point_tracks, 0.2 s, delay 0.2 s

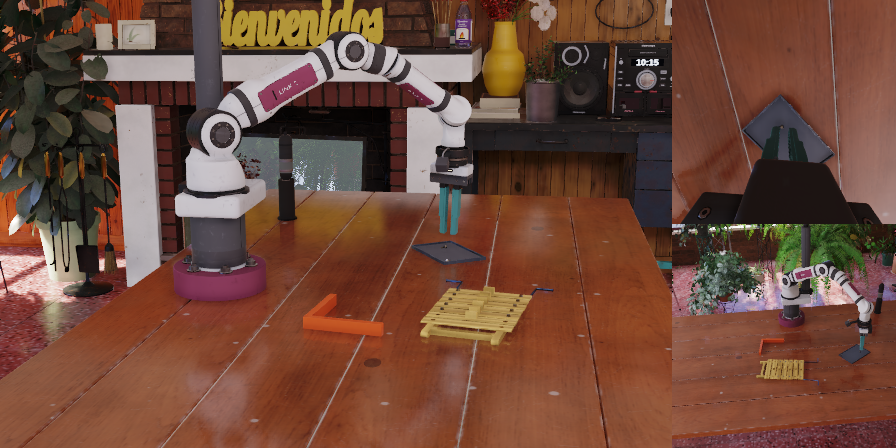R 237 8 1997, -1 96 27, 90 13 -42, 12. Camera 514, -1 -97 -23
0: (450.5, 171.0, 1.964)
1: (440.6, 225.7, 2.003)
2: (455.0, 227.8, 1.990)

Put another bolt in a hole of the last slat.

0: (453.9, 169.8, 1.962)
1: (441.2, 225.5, 1.991)
2: (455.3, 225.3, 2.000)
